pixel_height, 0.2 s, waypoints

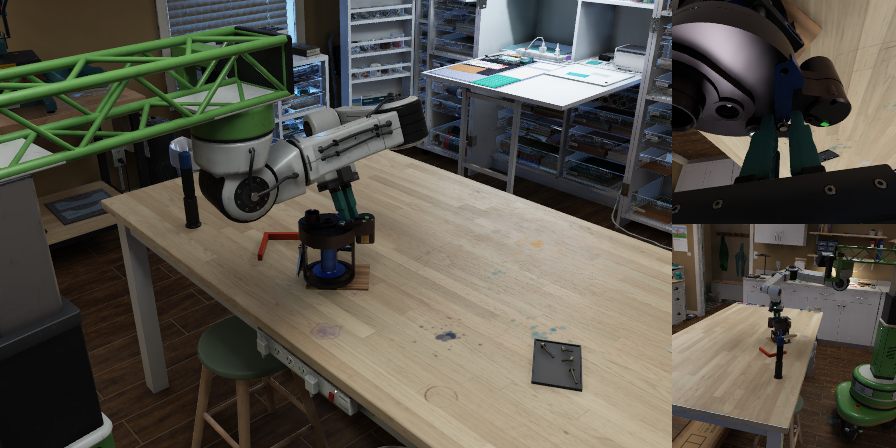R 14 721 1512, 28 89 -35, 76 1 65, 16. Base. Camera 896, -1 44 90, 100 2 0

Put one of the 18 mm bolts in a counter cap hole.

R346209187 B500500500
